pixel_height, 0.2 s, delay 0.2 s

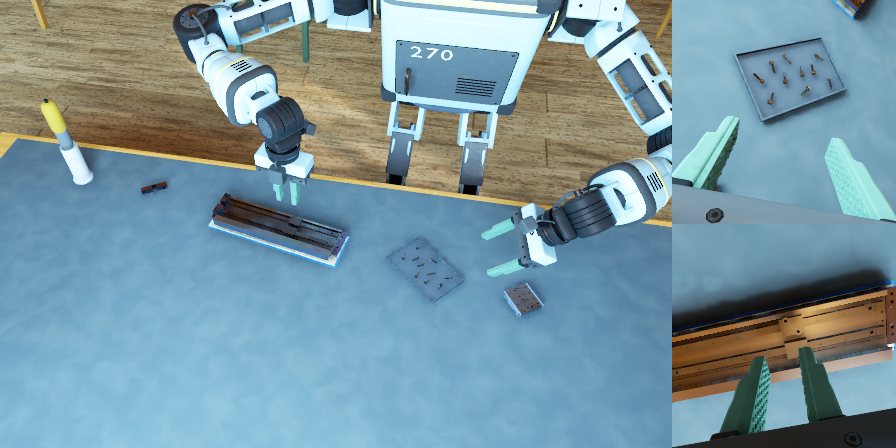R -113 905 845, 0 100 -1, 93 0 -37, 25. L 304 918 698, -66 74 15, -1 -21 98, 72. Base. Camera 1013, -1 76 65, 100 1 0

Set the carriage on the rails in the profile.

R293196110500500500500 L507265081460553473500 B500500500
